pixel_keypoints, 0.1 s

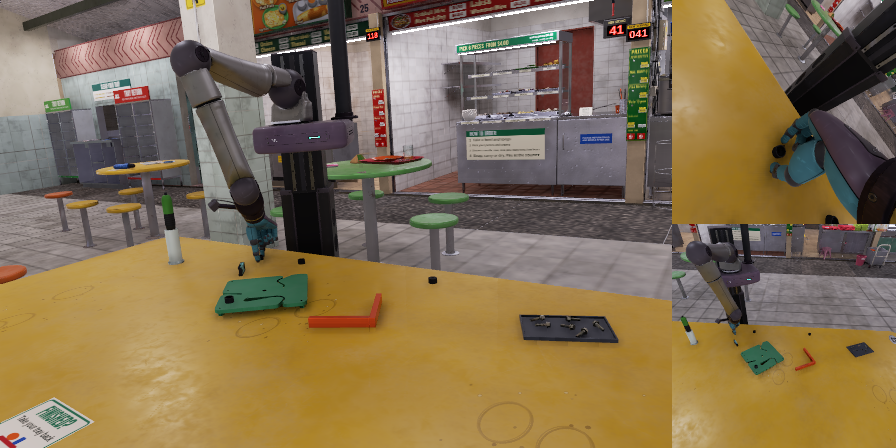R -221 89 1536, 8 97 22, 13 -23 97, 21, tips 15 21 125, 15 71 125, 6 43 75, -10 40 66, -22 39 60. Base. Camera 421, -8 -97 -22

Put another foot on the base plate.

R419484500422547502426542497t500501500i500500500m500500500r500500500l500500500
